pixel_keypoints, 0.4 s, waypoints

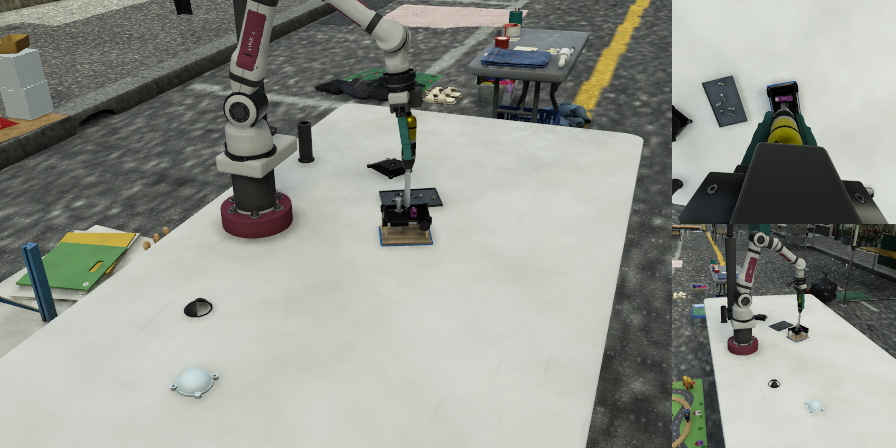R 158 -158 1483, 18 89 43, -26 46 -85, 31. Camera 1535, -4 -88 -47

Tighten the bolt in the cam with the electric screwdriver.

R564311501573389493572394510
